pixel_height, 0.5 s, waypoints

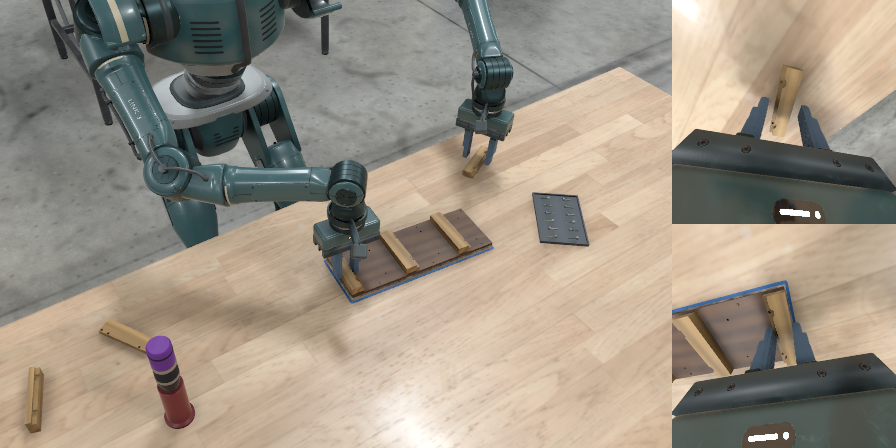R 23 918 825, 0 100 1, -90 0 -44, 24. L 323 921 1170, 0 100 -1, -85 0 52, 42. Base. Camera 949, 0 70 72, 100 -1 0

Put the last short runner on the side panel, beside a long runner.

R345267030500500500476 L476158016500500500500 B500500500
